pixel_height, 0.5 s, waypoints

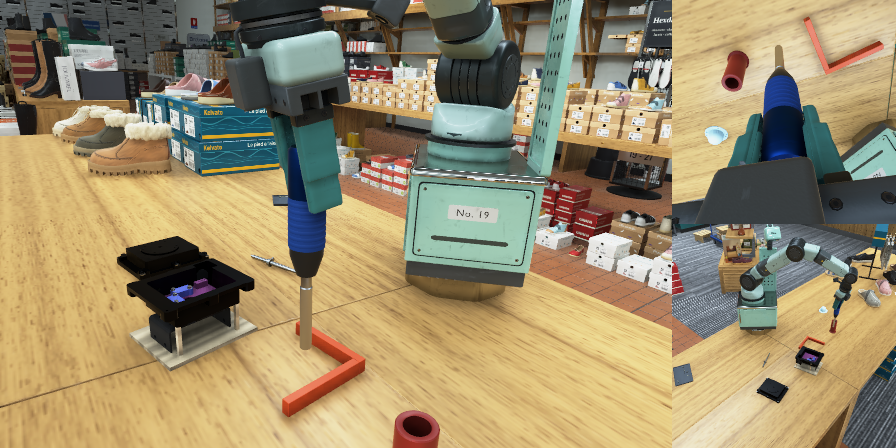R -16 101 392, 19 98 11, -46 -1 89, 34. Camera 389, 1 32 95, 100 -4 0

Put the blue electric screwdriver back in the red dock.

R427218281499525500490
